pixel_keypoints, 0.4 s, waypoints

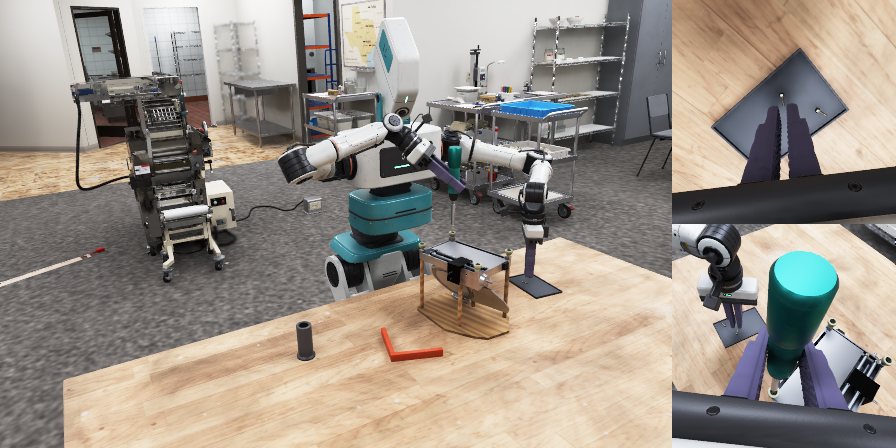R 350 -109 1476, 76 65 -2, -31 34 -89, 31. L 602 150 1630, 5 94 34, 23 -34 91, 8. Base. Camera 768, -5 -94 -34

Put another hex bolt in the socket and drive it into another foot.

R590402500622441491621444509 L693517500690566503691574497 B500500500
